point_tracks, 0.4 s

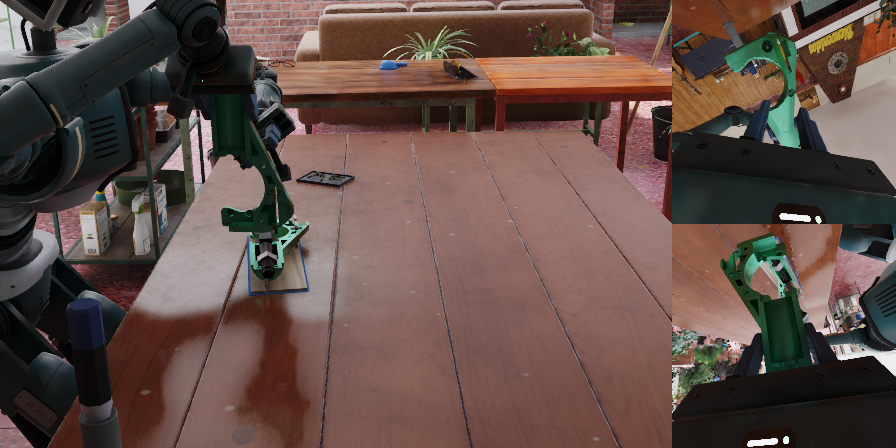R -149 -160 1217, 13 43 89, -99 -3 15, 56. L -118 -112 1330, 6 34 -94, 79 -60 -16, 38. Base. Camera 591, -2 -94 -34
0: (206.7, 57.8, 1.110)
1: (254.9, 109.4, 1.211)
2: (202.7, 109.0, 1.222)
10: (260.1, 131.4, 1.443)
11: (273.0, 138.4, 1.326)
12: (244.0, 161.3, 1.335)
base: (0.000, 0.000, 0.000)

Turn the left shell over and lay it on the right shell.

0: (212.6, 56.1, 1.120)
1: (245.6, 106.7, 1.230)
2: (199.1, 108.3, 1.227)
10: (260.0, 131.4, 1.443)
11: (272.9, 138.4, 1.326)
12: (243.9, 161.4, 1.335)
